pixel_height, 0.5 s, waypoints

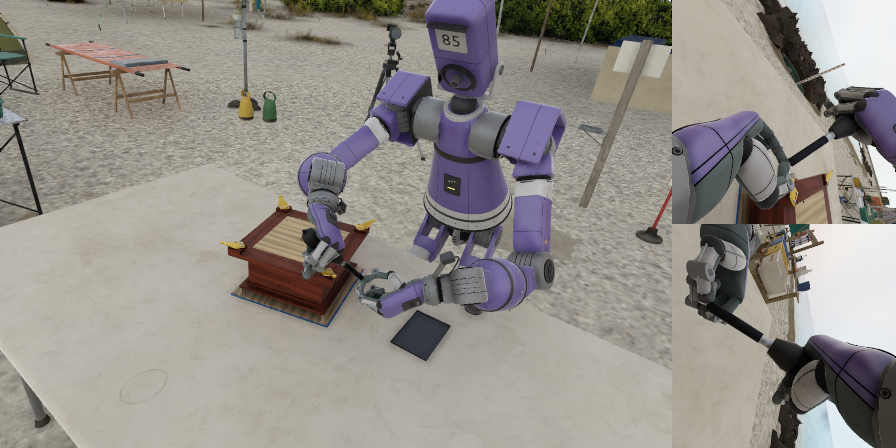R -19 509 694, -48 74 -46, 56 -15 -82, 0, tips 12 51 117, 20 32 117, 6 40 72, -10 38 69. L 95 564 765, -74 3 67, 57 -50 65, 0, tips 18 -38 106, 19 -51 108, 7 -44 68, -10 -41 61. Base. Camera 763, 4 49 87, 100 -7 0

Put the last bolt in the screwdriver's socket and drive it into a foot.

R306274255500500499500t517518490i502491494m500500497r500501496 L360279200509498483500t499498499i501502499m500500500r500500501 B500500500
